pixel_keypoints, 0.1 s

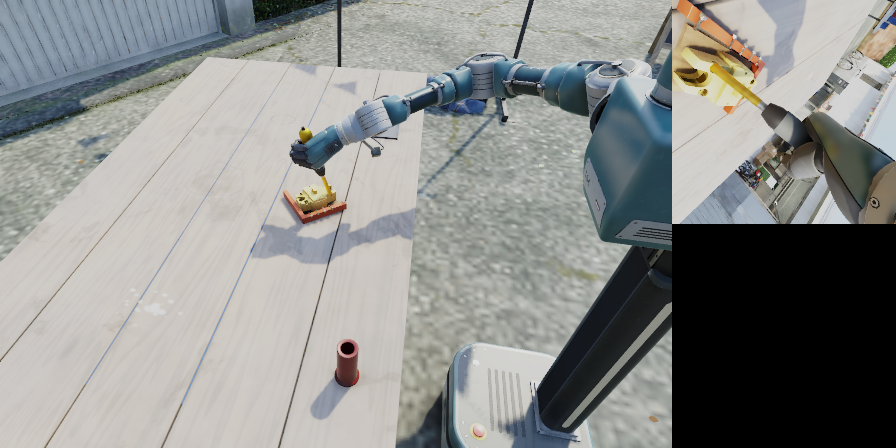R -105 -183 1098, -80 -17 58, -42 84 -34, 0, tips 13 46 122, 17 53 124, 6 40 74, -10 39 71, -23 37 69. Base. Camera 1538, -1 -73 -69

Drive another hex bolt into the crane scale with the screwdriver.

R495407510462393511456406509t506527485i506472483m501501496r500501495l502502491 B500500500
